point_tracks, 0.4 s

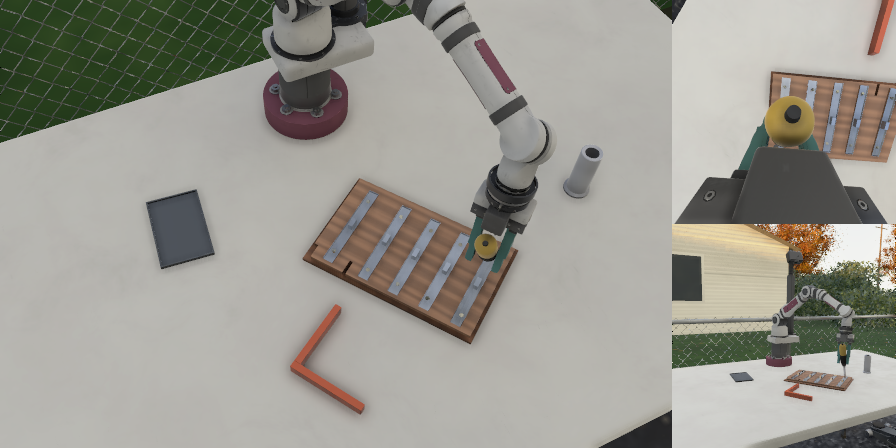R 231 53 1108, -8 67 74, -87 -41 28, 33. Camera 1071, 0 -56 -83
0: (503.0, 204.2, 1.019)
1: (499.0, 264.3, 1.101)
2: (467.8, 249.9, 1.116)

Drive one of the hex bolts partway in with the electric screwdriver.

0: (508.6, 192.8, 1.026)
1: (492.3, 253.0, 1.106)
2: (480.5, 247.5, 1.111)
